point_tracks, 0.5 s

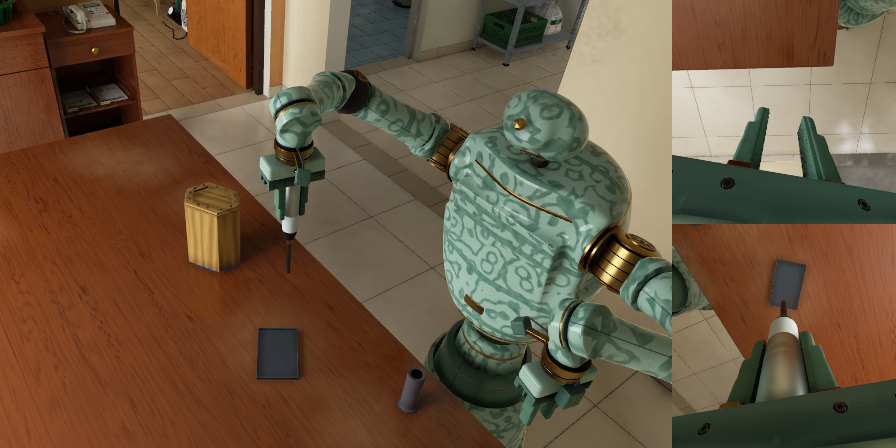R -87 -26 1151, -9 78 62, -89 22 -41, 31. L 328 309 983, -10 78 62, 92 -17 35, 30. Base. Camera 1133, 9 -78 -62
0: (292.2, 155.8, 1.077)
1: (301.5, 206.4, 1.161)
2: (277.2, 212.1, 1.141)
10: (560.0, 366.0, 0.909)
11: (548.0, 408.1, 0.992)
12: (523.5, 416.5, 0.975)
base: (0.000, 0.000, 0.000)

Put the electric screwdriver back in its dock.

0: (291.3, 155.0, 1.078)
1: (293.5, 207.3, 1.156)
2: (283.9, 209.6, 1.148)
10: (558.7, 364.7, 0.910)
11: (547.0, 407.0, 0.993)
12: (522.5, 415.4, 0.975)
base: (-0.002, 0.005, 0.005)
